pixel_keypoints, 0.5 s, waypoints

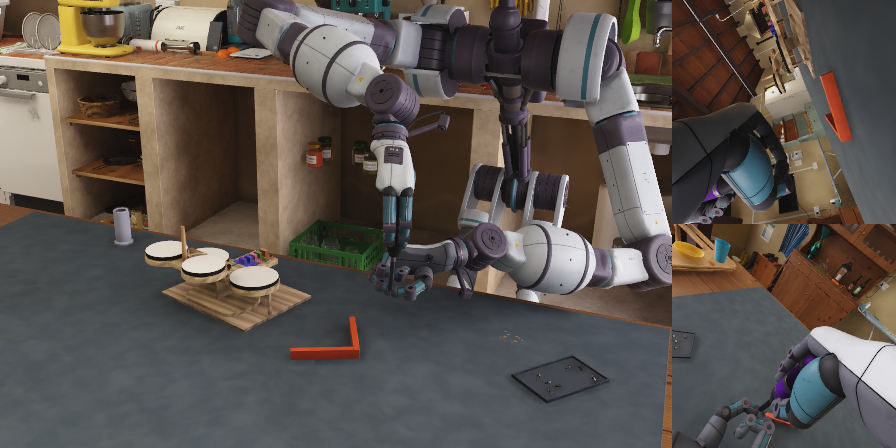R 111 17 1441, -2 93 37, -11 36 -93, 25, tips 23 35 153, 33 80 154, 9 81 154. L 103 128 1480, -40 45 -80, 91 32 -27, 0, tips 26 -50 133, 28 -65 135, 9 -55 82. Base. Camera 1547, 0 -93 -37

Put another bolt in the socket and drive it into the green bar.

R562423502559511497558521507t502527491i498488496m499486495 L573551500559599499549597500t499497498i501503498m500500498 B500500500
